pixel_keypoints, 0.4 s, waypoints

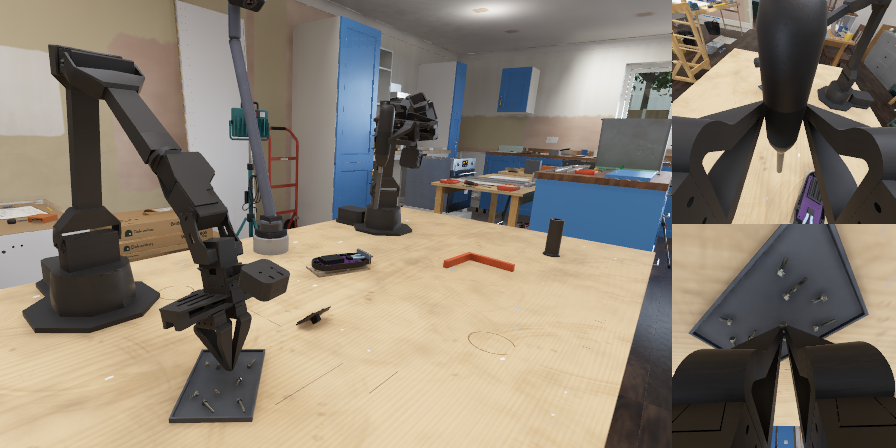R -144 188 528, 13 98 12, 53 -17 83, 2. L 102 -176 821, -60 48 -65, -80 -25 55, 32. Camera 337, 4 -97 -23

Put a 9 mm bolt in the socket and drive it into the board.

R385532533392661532399654528 L574348500538372498557376502
